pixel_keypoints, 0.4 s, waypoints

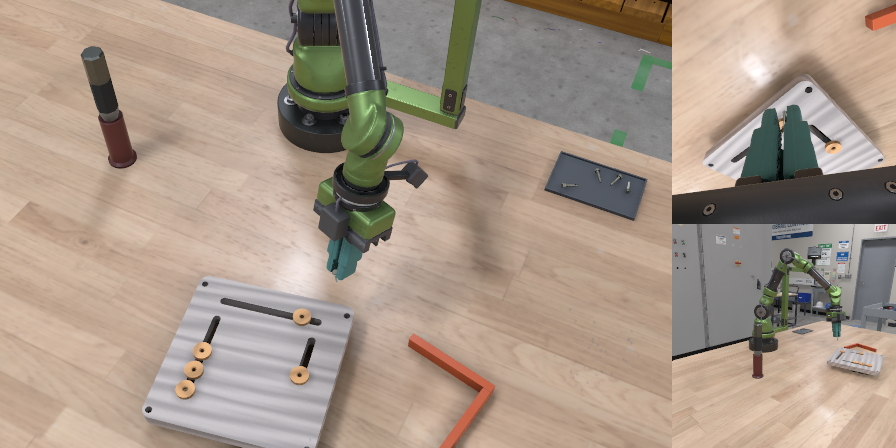R 8 54 1047, -16 73 67, 67 57 -47, 8. Camera 957, 1 -64 -77

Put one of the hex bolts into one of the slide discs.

R494497514467594500477607504
